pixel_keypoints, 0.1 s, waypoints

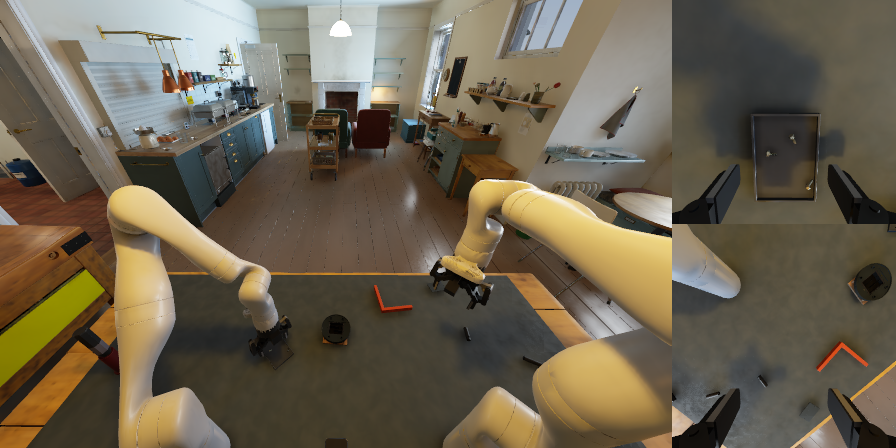R 329 199 630, 0 82 58, -71 -41 58, 85. L -220 422 791, 0 82 57, 73 -39 56, 85. Camera 843, 0 -82 -58

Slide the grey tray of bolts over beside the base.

R630558500635621501597588500 L431649502
